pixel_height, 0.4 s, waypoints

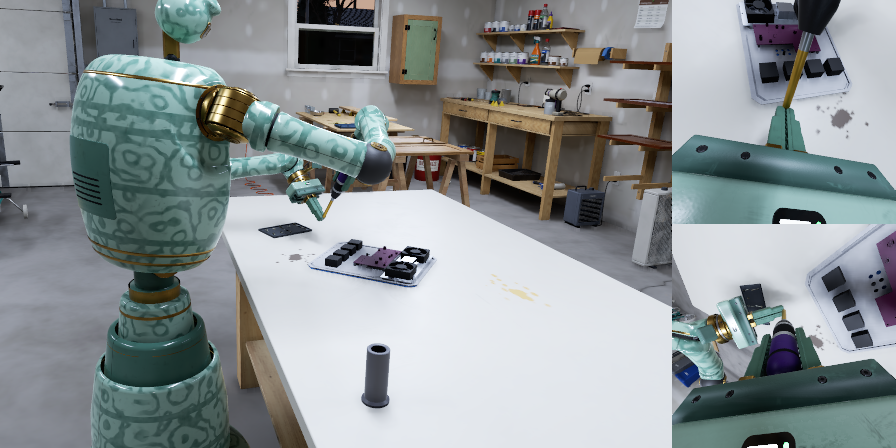R 29 349 1608, -35 87 36, 60 50 -62, 32. L -30 469 1668, 51 68 -52, -71 0 -70, 1. Base. Camera 557, 1 28 96, 100 -4 0

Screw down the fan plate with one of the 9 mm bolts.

R340181208500500500468 L320215089499500499499 B500500500
